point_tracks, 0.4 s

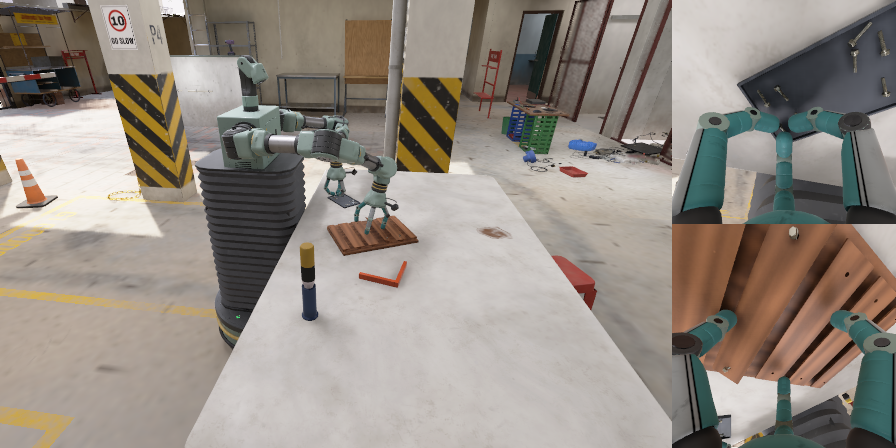R 133 4 1406, -21 90 39, -93 -6 -37, 110, tips 0 -64 147, 54 31 147, -54 31 147. L 2 -145 1743, 0 88 47, 62 37 -69, 12, tips 0 14 133, 12 -7 133, -12 -7 133. Base. Camera 702, 0 -88 -47
0: (375.5, 196.4, 1.360)
1: (382.2, 225.0, 1.430)
2: (353.3, 223.2, 1.382)
3: (0.000, -0.064, 0.147)
4: (0.054, 0.031, 0.147)
5: (-0.054, 0.031, 0.147)
10: (335.3, 171.0, 1.687)
11: (337.4, 195.0, 1.732)
12: (333.4, 193.0, 1.754)
13: (0.000, 0.014, 0.133)
14: (0.012, -0.007, 0.133)
15: (-0.012, -0.007, 0.133)
base: (0.000, 0.000, 0.000)

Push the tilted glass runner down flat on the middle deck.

0: (375.9, 194.0, 1.355)
1: (382.5, 222.7, 1.425)
2: (353.4, 220.8, 1.377)
3: (0.000, -0.063, 0.147)
4: (0.055, 0.032, 0.147)
5: (-0.055, 0.031, 0.147)
14: (0.012, -0.008, 0.132)
